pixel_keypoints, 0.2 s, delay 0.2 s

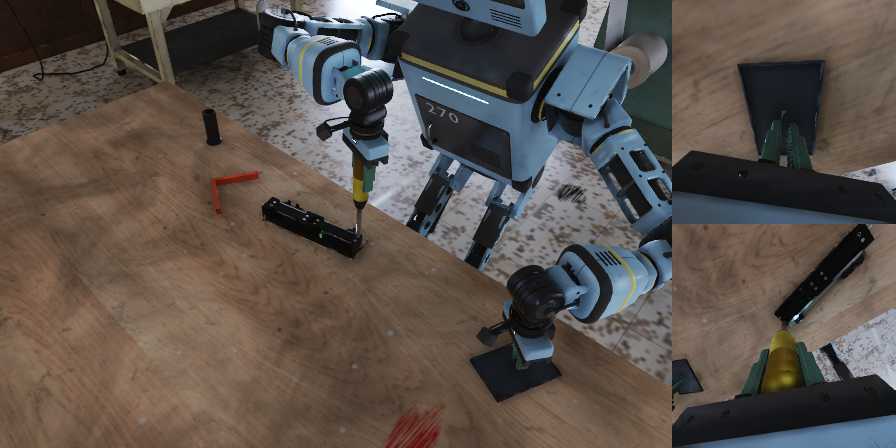R 57 -93 1066, -1 73 69, -44 -62 65, 35. L 356 261 968, 14 71 69, -11 -68 72, 10. Base. Camera 879, 1 -73 -68

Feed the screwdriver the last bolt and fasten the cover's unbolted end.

R528361499531441502521424496 L690647500679688502686712498 B500500500
